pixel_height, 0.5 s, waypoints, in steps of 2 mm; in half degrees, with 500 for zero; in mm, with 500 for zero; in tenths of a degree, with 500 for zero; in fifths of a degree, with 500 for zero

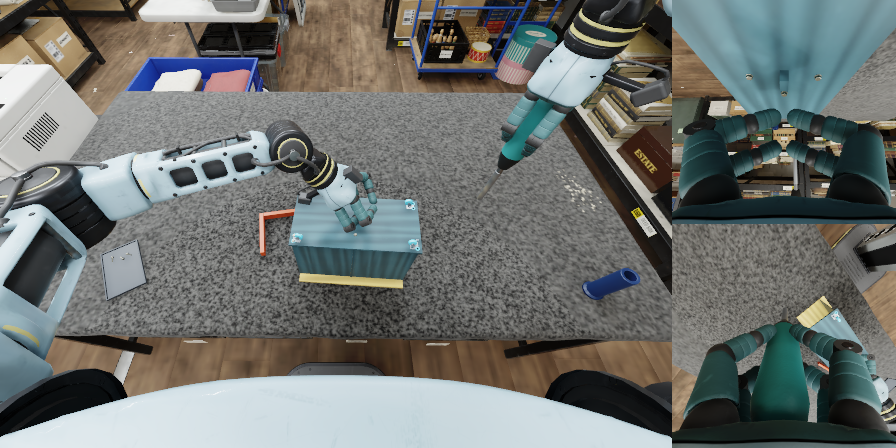R 288 285 332, 1 100 1, -71 2 -70, 12, tips 19 -15 129, 19 13 129, -19 7 128, -19 -8 128. L 70 458 314, 66 75 -5, 7 0 100, 4, tips 19 10 109, 19 -10 109, -19 -10 109, -19 10 109. Base. Head 0 58. Camera 1443, 0 85 53, 100 0 0

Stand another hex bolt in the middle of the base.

R521137580500500500488t497525486i507465476m508476484r508524485 L380210495505500567503t500502500i500498500m500498500r500501500 B500500500
